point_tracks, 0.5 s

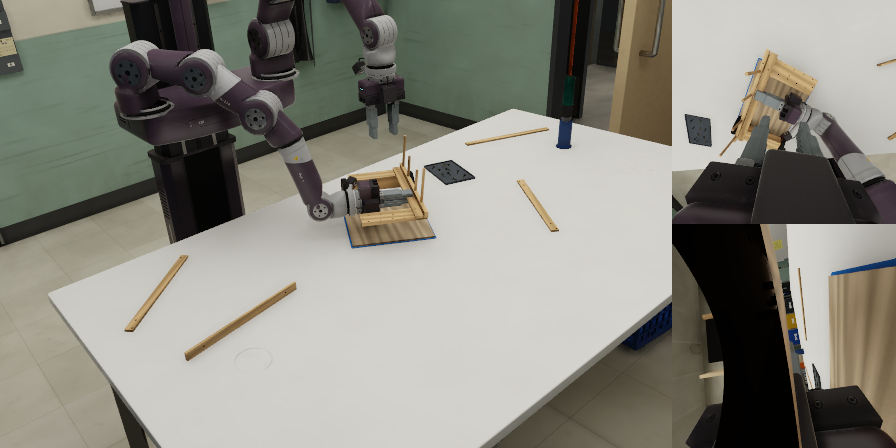R 180 -70 1621, 99 -11 5, 7 88 47, 5. L 110 -218 1493, 8 88 46, -93 23 -28, 40. Base. Camera 794, -8 -88 -47
0: (359.3, 200.5, 1.615)
1: (406.2, 190.8, 1.615)
2: (406.5, 199.8, 1.627)
10: (380.0, 78.6, 1.438)
11: (370.5, 132.0, 1.484)
12: (394.0, 127.1, 1.501)
base: (0.000, 0.000, 0.000)

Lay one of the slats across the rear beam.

0: (359.3, 200.4, 1.615)
1: (406.2, 188.8, 1.613)
2: (406.5, 201.7, 1.630)
10: (380.1, 78.6, 1.437)
11: (370.7, 131.9, 1.484)
12: (394.2, 127.1, 1.501)
